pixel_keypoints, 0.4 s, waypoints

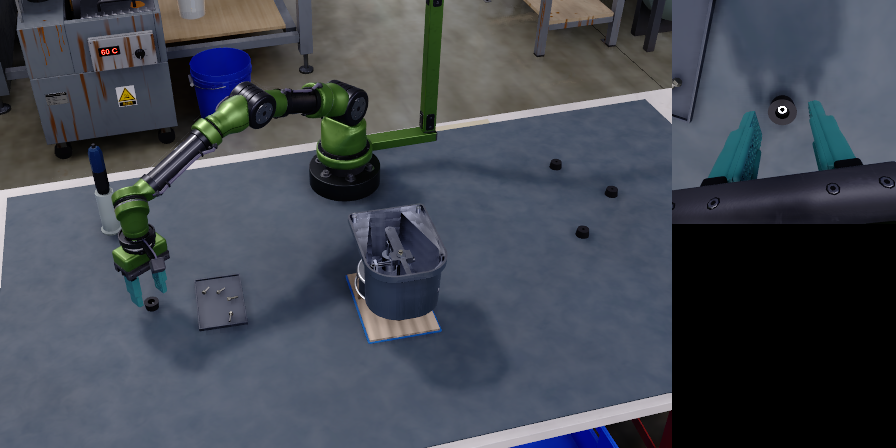R -372 135 1715, 2 79 62, -71 45 -55, 46. Camera 1209, -2 -78 -62

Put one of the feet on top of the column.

R307544511328602509303624512
